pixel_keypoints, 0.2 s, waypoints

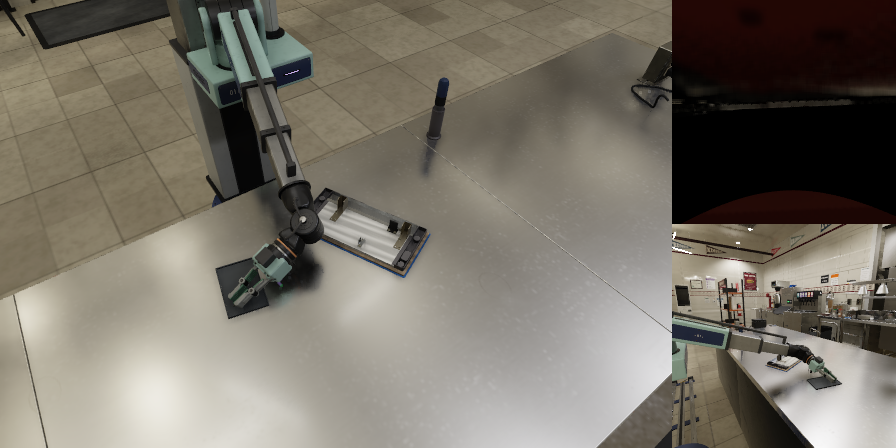R -222 169 1014, -68 72 -14, 68 54 -49, 11. Base. Camera 1647, -1 -67 -74

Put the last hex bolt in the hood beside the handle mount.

R439553500400604499405615502 B500500500
